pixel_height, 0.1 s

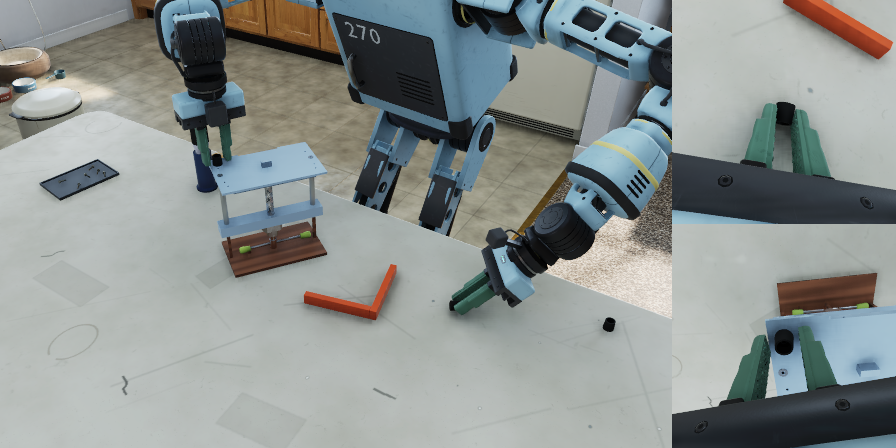R -220 556 988, 0 100 0, 88 0 48, 28. L 207 743 802, -71 71 -1, -1 0 100, 15. Base. Camera 762, -1 58 81, 100 1 0

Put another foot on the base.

R214149216 L461295032503499501485 B500500500
